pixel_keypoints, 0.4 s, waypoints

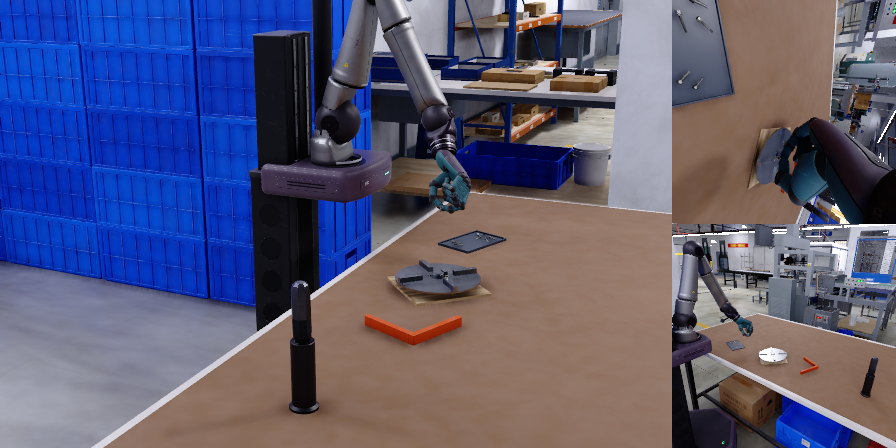R 238 -31 2034, -50 82 -27, 84 38 -38, 0, tips 18 39 106, 19 52 108, 7 44 71, -10 41 62, -21 39 57. Base. Camera 682, -1 -96 -29

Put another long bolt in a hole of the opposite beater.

R633429478593480486599486483t500501499i500499499m500500500r500500500l500500500 B500500500
